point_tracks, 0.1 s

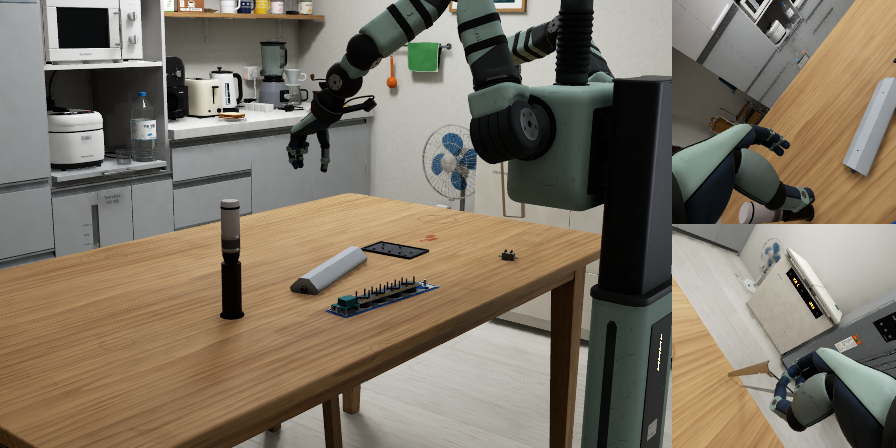R 494 -259 2425, -3 98 20, 51 -16 84, 0, tips 14 35 91, 17 42 91, 6 38 53, -8 36 47. L -51 -120 1748, 0 97 23, 77 15 -62, 55, tips 13 -6 104, 20 -73 105, 6 -73 105, -9 -34 55. Base. Camera 1326, 1 -97 -23
0: (513.0, 88.5, 2.401)
1: (508.8, 131.7, 2.417)
2: (511.2, 131.2, 2.434)
3: (0.014, 0.035, 0.091)
4: (0.017, 0.042, 0.091)
5: (0.006, 0.038, 0.053)
6: (-0.008, 0.036, 0.047)
10: (309.7, 104.5, 1.721)
11: (323.8, 165.8, 1.724)
12: (296.1, 161.9, 1.771)
13: (0.013, -0.006, 0.104)
14: (0.020, -0.073, 0.105)
15: (0.006, -0.073, 0.105)
16: (-0.009, -0.034, 0.055)
base: (0.000, 0.000, 0.000)

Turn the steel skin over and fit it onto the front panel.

0: (506.3, 90.3, 2.361)
1: (502.2, 134.2, 2.377)
2: (504.7, 133.7, 2.394)
3: (0.016, 0.042, 0.086)
4: (0.018, 0.035, 0.087)
5: (0.006, 0.037, 0.053)
6: (-0.008, 0.035, 0.048)
10: (309.6, 104.5, 1.721)
11: (323.7, 165.8, 1.725)
12: (296.1, 161.9, 1.772)
13: (0.013, -0.005, 0.104)
14: (0.020, -0.074, 0.105)
